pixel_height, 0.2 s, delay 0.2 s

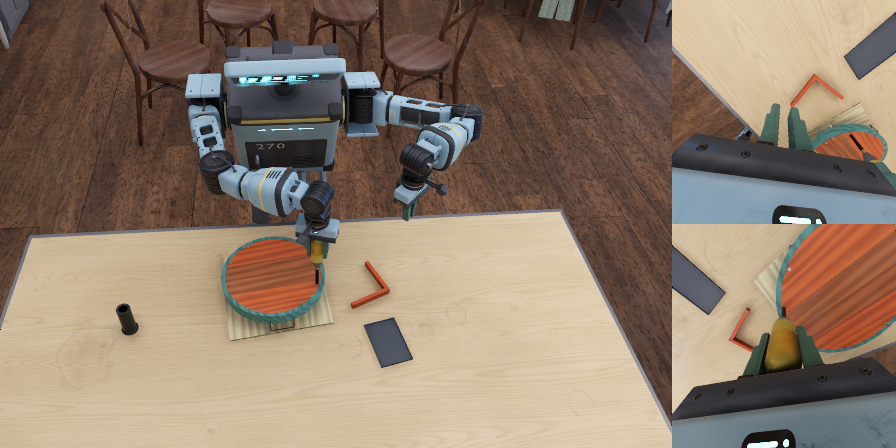R -20 1276 1138, 0 100 0, -98 0 21, 35. L 242 1240 1259, 0 100 0, -64 0 -77, 13. Base. Camera 1495, 2 71 70, 100 -3 0

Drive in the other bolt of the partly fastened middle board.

R316253210500500500486 L407213256
